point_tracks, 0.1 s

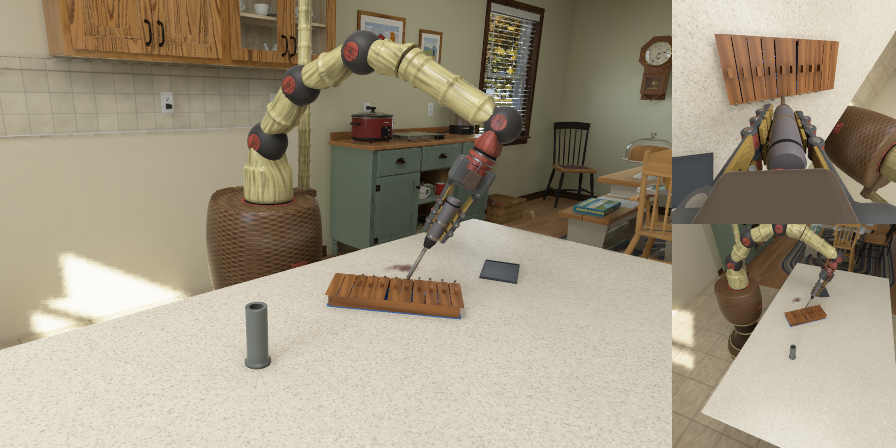R 243 12 1127, -45 83 34, -87 -48 3, 32. Base. Camera 474, 2 -96 -27
0: (463.4, 185.1, 1.086)
1: (445.9, 233.0, 1.126)
2: (426.9, 222.6, 1.128)
base: (0.000, 0.000, 0.000)

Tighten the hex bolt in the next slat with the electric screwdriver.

0: (463.0, 185.2, 1.087)
1: (440.0, 230.2, 1.126)
2: (432.6, 226.2, 1.127)
